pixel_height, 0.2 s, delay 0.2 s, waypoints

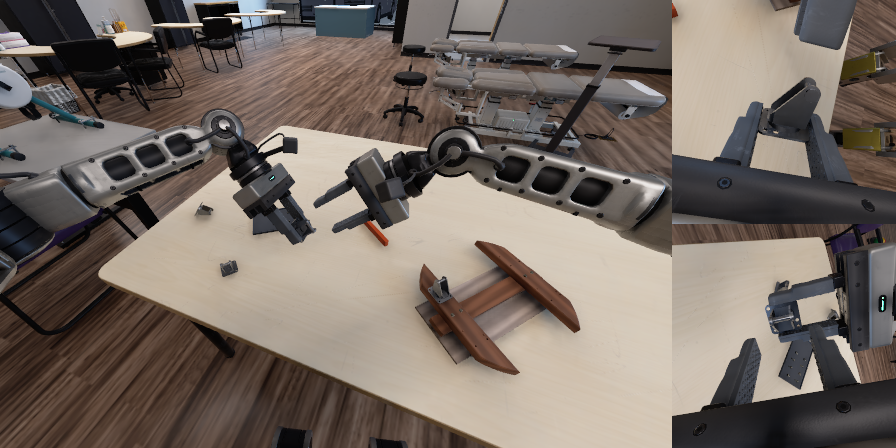R -10 284 308, -79 61 7, -56 -77 32, 46. L -70 333 316, 55 77 -32, -25 -21 -94, 39. Base. Head 5 45. Camera 520, 0 71 71, 100 0 0

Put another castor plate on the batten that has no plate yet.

R328214234500500499500 L298229188500500500490 B500500500
